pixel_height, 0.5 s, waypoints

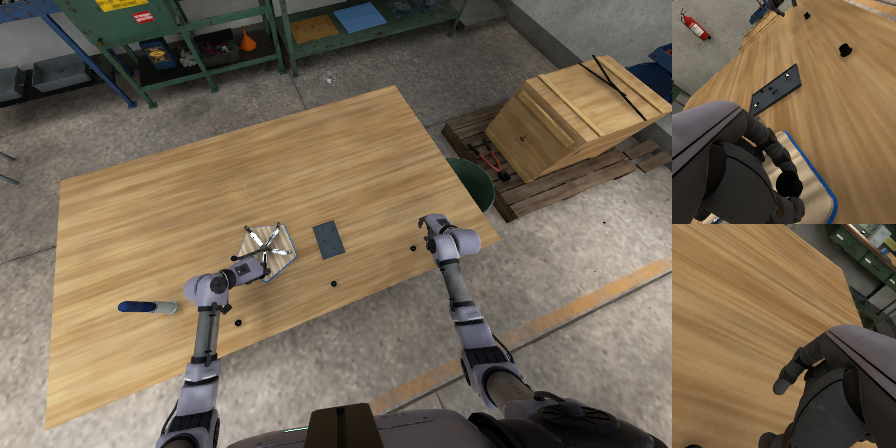R 347 831 291, 0 100 0, -12 0 99, 21, tips 15 21 124, 23 72 125, 5 44 74, -11 40 66, -27 38 59. L -272 834 125, 4 99 10, -83 9 -55, 8, tips 15 -31 124, 22 -63 125, 5 -44 65, -12 -42 58, -28 -39 53. Base. Camera 890, 0 93 36, 100 0 0

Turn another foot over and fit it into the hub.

R423231059500499501499t500500500i500500500m500500500r500500500l500500500 L261274057500500500514t500510499i501492500m500501509r500502507l500502506 B500500500
